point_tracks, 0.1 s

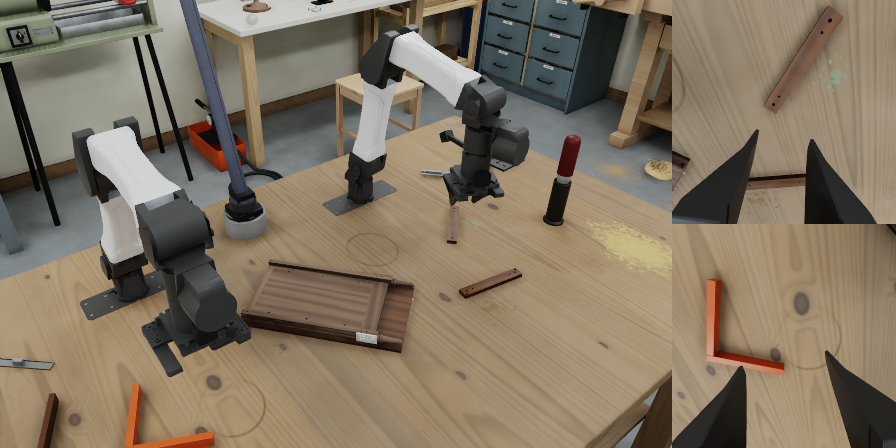R -225 191 875, 1 83 55, 81 -33 48, 75. L 278 -54 1239, 2 83 56, 99 -11 12, 47. Camera 782, -2 -82 -58
0: (177.3, 286.0, 0.809)
1: (160.5, 359.4, 0.852)
2: (217.9, 333.0, 0.898)
10: (467.5, 149.1, 1.172)
11: (476.1, 196.7, 1.243)
12: (446.8, 199.9, 1.235)

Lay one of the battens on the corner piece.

10: (464.5, 148.7, 1.210)
11: (472.8, 196.4, 1.276)
12: (445.5, 196.3, 1.280)
